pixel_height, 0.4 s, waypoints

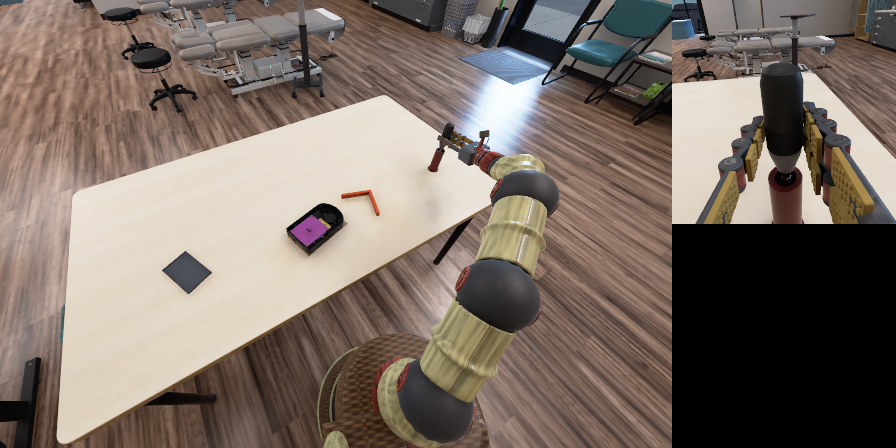R 462 622 897, -38 19 91, 92 0 39, 36. Base. Camera 794, 0 81 59, 100 0 0

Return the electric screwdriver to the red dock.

R445138168500500500464 B500500500
